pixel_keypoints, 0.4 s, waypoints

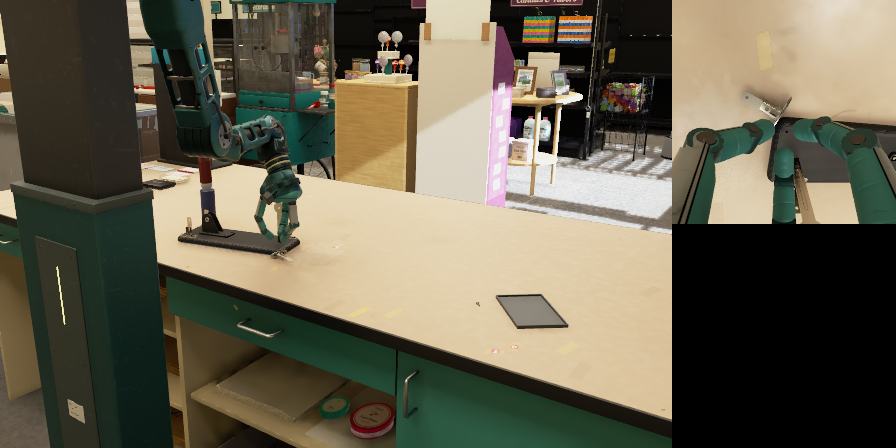R -137 23 1611, -9 92 38, -71 -33 63, 21, tips 0 -19 152, 16 9 152, -16 9 152. Base. Camera 543, -1 -96 -28

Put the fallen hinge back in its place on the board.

R445456504449531503436521506t500500500i500500500m500500500
